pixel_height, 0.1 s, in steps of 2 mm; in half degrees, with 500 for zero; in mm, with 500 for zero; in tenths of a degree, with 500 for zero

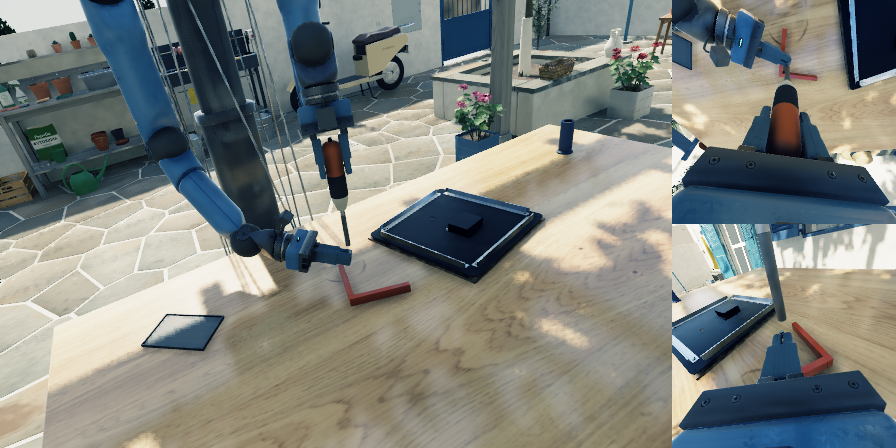R -61 506 751, 96 23 -18, -19 0 -98, 2. L -50 297 737, 3 97 -24, 99 0 11, 38. Base. Camera 1342, -8 49 87, 99 16 0

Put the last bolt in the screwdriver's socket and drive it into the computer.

R345256418500500500502 L336170520500500500492 B500500500
